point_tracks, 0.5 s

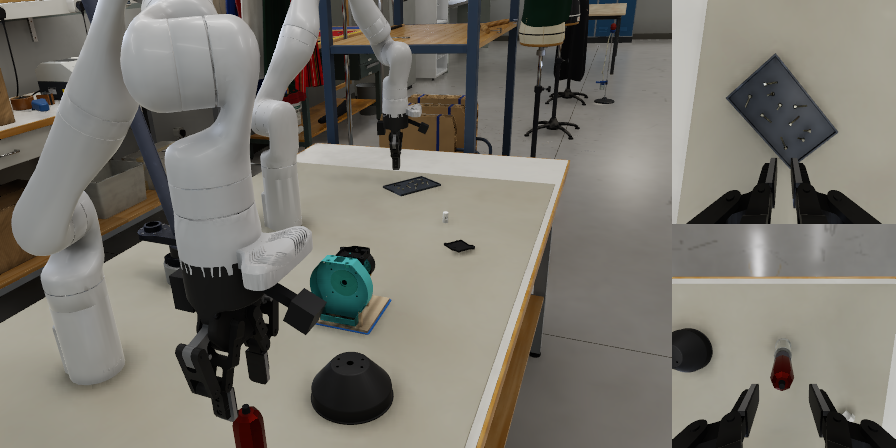R -94 157 578, 6 92 39, -42 38 -82, 52. L 181 -191 1740, 6 92 39, -18 40 -90, 14. Camera 605, -6 -92 -39
0: (224.5, 274.1, 0.531)
1: (260.0, 359.4, 0.608)
2: (219.5, 403.3, 0.548)
10: (394.6, 120.0, 1.693)
11: (394.8, 161.2, 1.724)
12: (395.8, 157.7, 1.755)

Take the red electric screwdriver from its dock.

0: (225.9, 290.6, 0.541)
1: (250.1, 371.0, 0.622)
2: (232.3, 418.7, 0.556)
